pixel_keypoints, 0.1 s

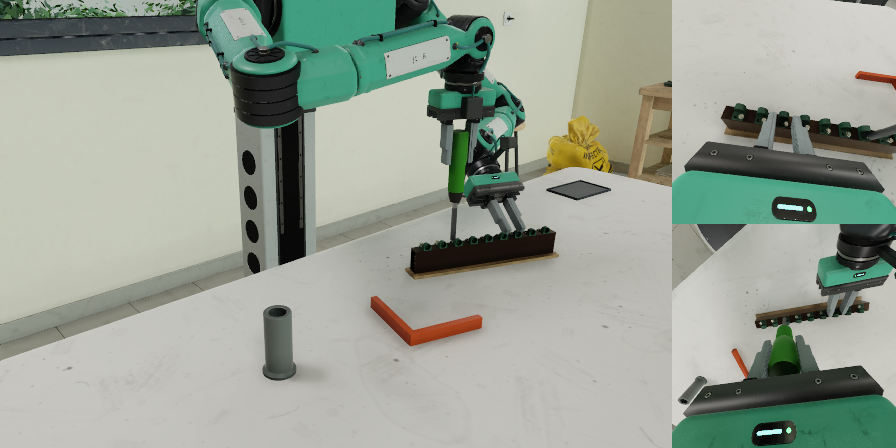R 221 -123 1086, 0 93 37, 94 -12 31, 34. L 350 6 1180, 27 81 -51, -94 12 -31, 23. Base. Camera 500, 0 -93 -36

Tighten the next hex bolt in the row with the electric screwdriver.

R625303502609403503630400500 L650435500665507501683503501 B500500500
